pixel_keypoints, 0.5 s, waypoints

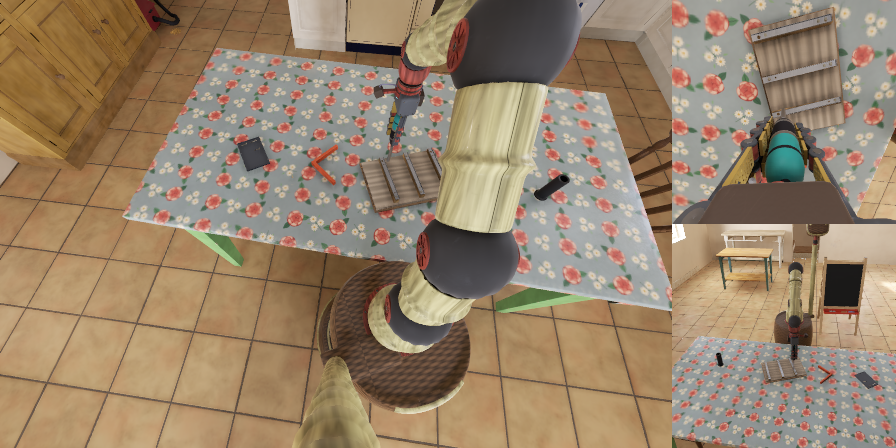R 196 -296 866, 0 40 92, 4 91 -40, 34. Base. Camera 1623, 0 -40 -91

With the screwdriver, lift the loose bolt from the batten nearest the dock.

R562325506553365498555372513 B500500500
